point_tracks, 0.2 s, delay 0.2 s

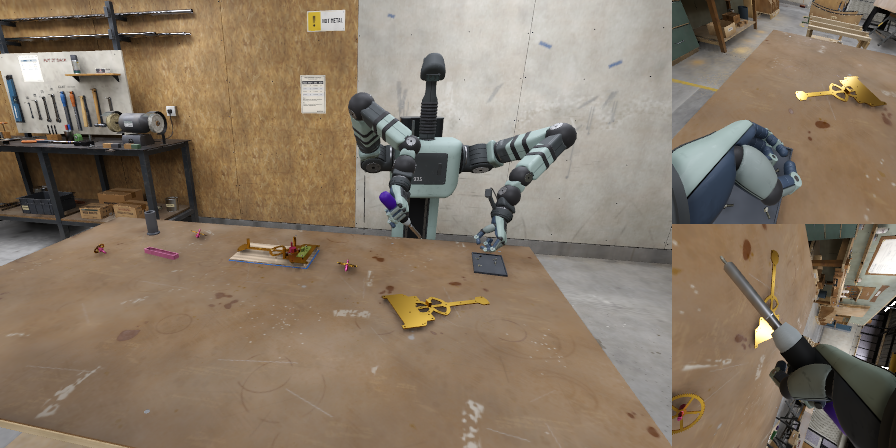R 143 1 1062, -67 74 4, 42 42 -81, 0, tips 29 54 86, 17 31 57, 5 30 57, -8 28 52. L 445 71 1138, -78 59 22, -31 -66 69, 2, tips 15 -29 91, 15 -50 92, 5 -37 62, -9 -34 55. Base. Camera 526, 0 -94 -34
0: (411.6, 192.5, 1.057)
1: (382.1, 221.8, 1.071)
2: (385.7, 224.7, 1.054)
3: (0.029, 0.054, 0.086)
4: (0.017, 0.031, 0.057)
5: (0.005, 0.030, 0.057)
6: (-0.008, 0.028, 0.052)
10: (511.0, 223.2, 1.112)
11: (475.2, 243.4, 1.146)
12: (479.3, 248.4, 1.130)
13: (0.015, -0.029, 0.091)
14: (0.015, -0.050, 0.092)
15: (0.005, -0.037, 0.062)
16: (-0.009, -0.034, 0.055)
base: (0.000, 0.000, 0.000)

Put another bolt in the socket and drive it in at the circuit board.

0: (386.7, 189.4, 1.075)
1: (351.9, 210.5, 1.093)
2: (353.8, 213.5, 1.076)
3: (0.029, 0.055, 0.085)
4: (0.017, 0.038, 0.047)
5: (0.005, 0.039, 0.049)
6: (-0.010, 0.038, 0.044)
10: (511.0, 223.1, 1.112)
11: (475.2, 243.3, 1.146)
12: (479.3, 248.3, 1.130)
13: (0.015, -0.028, 0.091)
16: (-0.009, -0.034, 0.054)
